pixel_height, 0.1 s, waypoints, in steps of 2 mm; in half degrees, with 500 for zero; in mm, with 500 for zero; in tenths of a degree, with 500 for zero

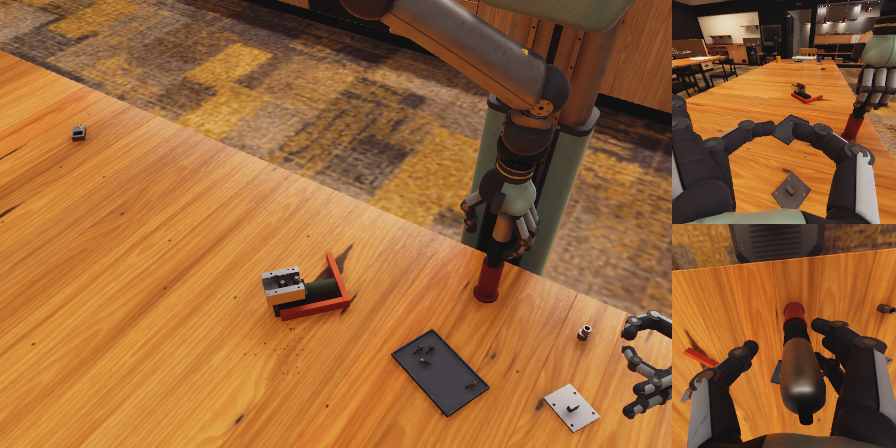R 282 768 787, -4 100 4, 84 6 -54, 75, tips 0 -40 145, 23 39 146, 0 52 146, -23 39 146. L 403 710 514, -95 7 29, 30 10 95, 16, tips 0 18 129, 23 -102 129, 0 -16 131, -23 -101 131. Base. Camera 1679, 0 69 73, 100 0 0

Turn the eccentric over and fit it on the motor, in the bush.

R498217477500500500490t500500500i500501500m500487500r500500500 L618338476471521490504t500501500i500499500m500499499r500498498 B500500500
